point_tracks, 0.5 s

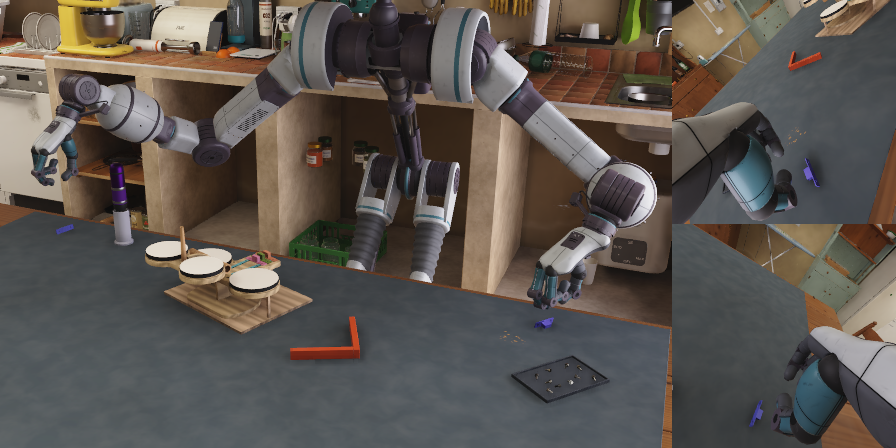R -722 -106 2034, 0 93 36, -59 30 -75, 11, tips 24 36 133, 26 81 135, 9 54 92. L 440 166 1573, 0 93 37, 84 -19 50, 12, tips 24 -35 134, 26 -81 135, 9 -54 93. Base. Camera 1547, 0 -93 -37
0: (50.5, 137.0, 1.991)
1: (62.0, 180.4, 2.046)
2: (51.6, 183.5, 2.023)
3: (0.024, 0.036, 0.133)
4: (0.026, 0.081, 0.135)
5: (0.009, 0.054, 0.092)
10: (561.0, 250.7, 1.529)
11: (560.1, 303.7, 1.581)
12: (549.0, 307.6, 1.565)
13: (0.024, -0.035, 0.134)
14: (0.026, -0.081, 0.135)
15: (0.009, -0.054, 0.093)
base: (0.000, 0.000, 0.000)

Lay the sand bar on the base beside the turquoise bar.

0: (47.2, 164.5, 2.033)
1: (58.3, 206.5, 2.087)
2: (47.3, 209.5, 2.066)
10: (561.0, 250.8, 1.528)
11: (560.1, 303.7, 1.580)
12: (549.0, 307.7, 1.564)
13: (0.024, -0.036, 0.134)
14: (0.026, -0.081, 0.136)
15: (0.009, -0.054, 0.092)
